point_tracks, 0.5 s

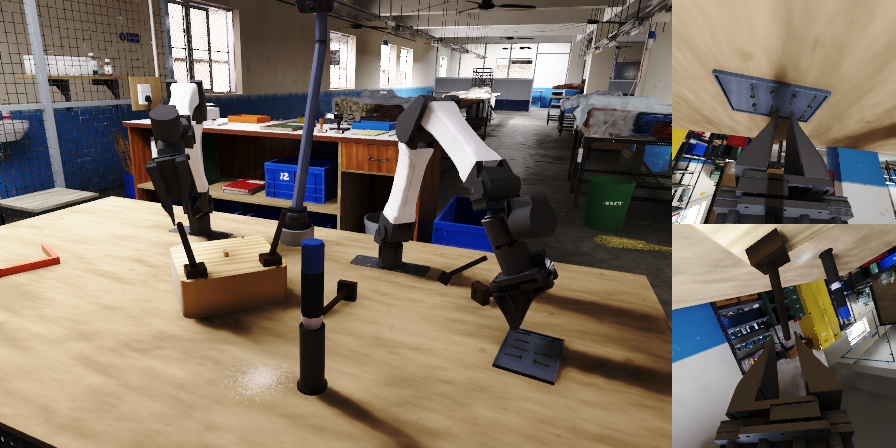R -302 -10 908, 29 66 -69, 96 -23 17, 27. L 320 177 837, 38 93 1, 54 -23 81, 15. Camera 1220, 2 -95 -30
0: (177.3, 180.8, 0.991)
1: (168.3, 220.5, 0.904)
2: (192.5, 215.0, 0.912)
10: (488.1, 259.5, 0.835)
11: (515.3, 317.3, 0.851)
12: (510.9, 325.1, 0.823)

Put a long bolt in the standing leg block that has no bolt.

0: (177.3, 180.9, 0.991)
1: (168.3, 220.5, 0.904)
2: (192.5, 215.0, 0.912)
10: (490.3, 264.8, 0.842)
11: (516.9, 321.2, 0.861)
12: (513.2, 329.4, 0.832)
